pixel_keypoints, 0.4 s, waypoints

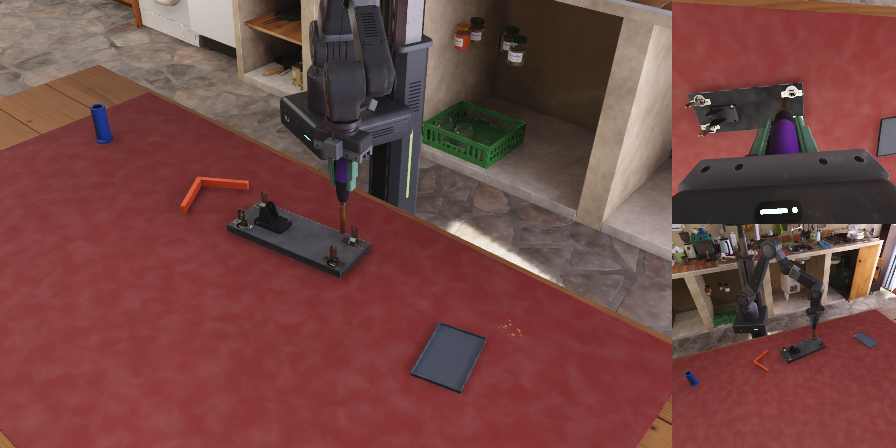R 14 -88 1479, 1 81 59, 83 32 -45, 30. Base. Camera 971, 0 -81 -59

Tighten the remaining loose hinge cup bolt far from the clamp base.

R509359503504434497512438507 B500500500
